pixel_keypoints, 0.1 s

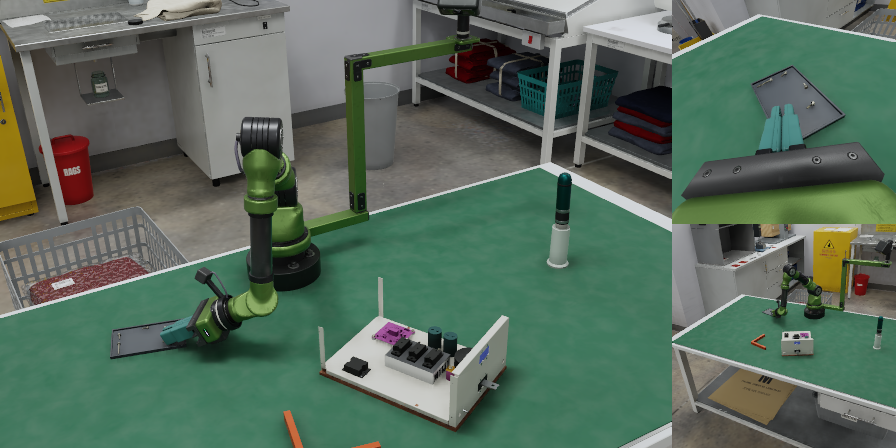R -332 221 1525, -87 35 34, 16 -46 88, 5. Camera 905, -4 -89 -46

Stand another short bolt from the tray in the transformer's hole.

R383632498331667497336653500
